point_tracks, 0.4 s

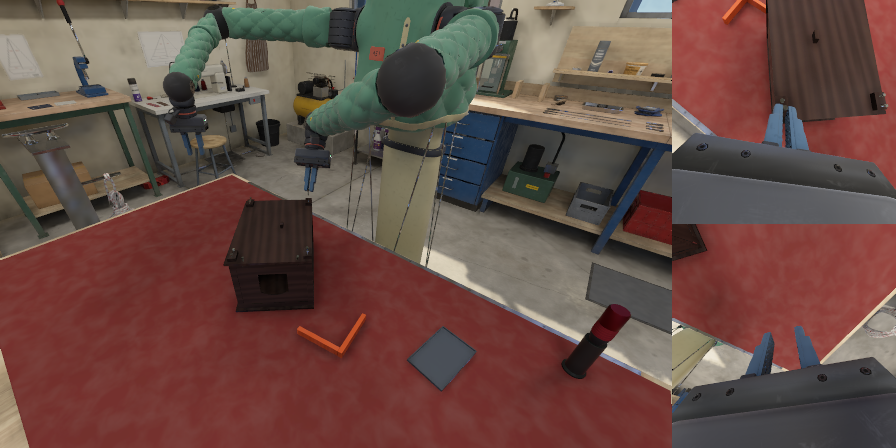R -493 -256 1067, -1 83 56, -100 4 -7, 30. L -86 -117 976, -13 99 -6, -98 -12 16, 6. Base. Camera 1434, 1 -83 -56
0: (185.7, 115.2, 1.000)
1: (202.2, 150.1, 1.069)
2: (187.5, 150.4, 1.066)
10: (313.1, 150.2, 0.983)
11: (304.3, 186.2, 0.978)
12: (312.1, 187.0, 0.974)
base: (0.000, 0.000, 0.000)

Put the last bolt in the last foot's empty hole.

0: (185.6, 115.2, 1.000)
1: (202.1, 150.1, 1.069)
2: (187.5, 150.4, 1.066)
10: (313.1, 151.4, 0.986)
11: (305.2, 187.4, 0.981)
12: (311.4, 188.0, 0.977)
